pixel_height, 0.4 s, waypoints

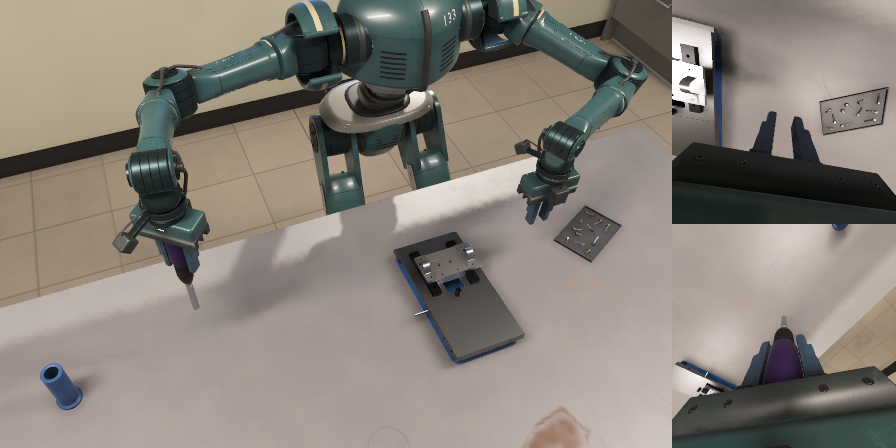R -265 812 636, 0 100 0, -94 0 33, 35. L 427 966 876, 0 100 0, 94 0 35, 22. Base. Camera 1091, 0 75 66, 100 0 0

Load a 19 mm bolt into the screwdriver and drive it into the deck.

R181259279500500500465 L540214125500498500489
